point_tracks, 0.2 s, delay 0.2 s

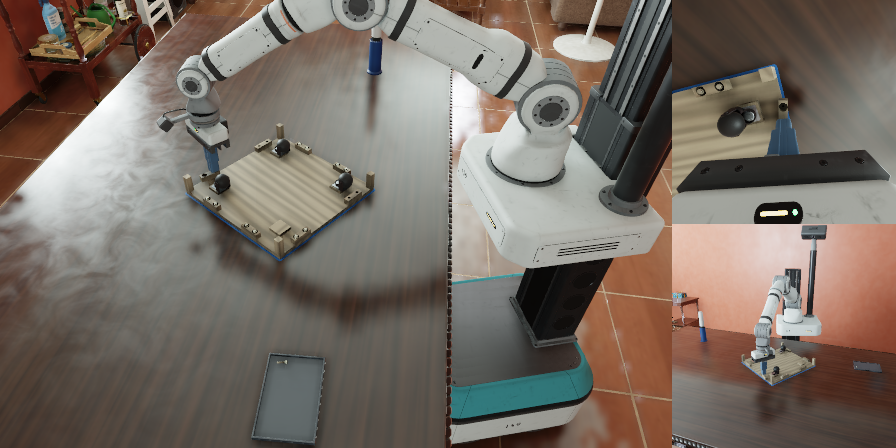R -285 -135 1225, -1 73 68, -64 -53 56, 0. Base. Camera 776, 0 -73 -68
0: (204.2, 120.2, 1.144)
1: (214.5, 166.9, 1.220)
2: (210.2, 162.9, 1.231)
base: (0.000, 0.000, 0.000)

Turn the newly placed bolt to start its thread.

0: (204.7, 121.8, 1.145)
1: (211.5, 168.9, 1.220)
2: (214.4, 163.5, 1.235)
